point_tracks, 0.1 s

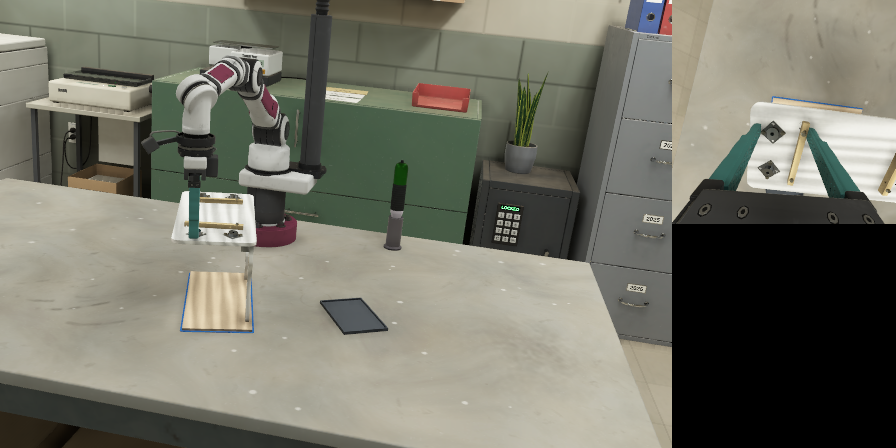R -266 2 1380, -8 94 32, -17 -33 93, 67. Camera 669, 9 -94 -32
0: (194.3, 161.8, 1.342)
1: (192.6, 231.7, 1.340)
2: (193.2, 216.5, 1.420)

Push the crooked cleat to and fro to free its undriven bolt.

0: (194.1, 161.7, 1.342)
1: (192.5, 231.1, 1.343)
2: (192.7, 216.8, 1.418)
